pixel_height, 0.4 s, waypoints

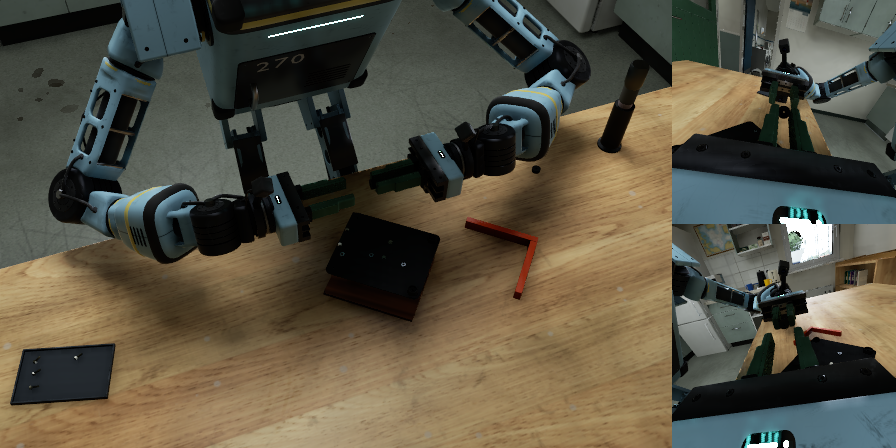R 4 843 774, 94 0 34, 34 0 -94, 29. L 66 841 797, -94 0 -35, -35 0 94, 15. Camera 1022, -1 77 64, 100 1 0

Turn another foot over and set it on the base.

R309201179500500500500 L375183175505500488494
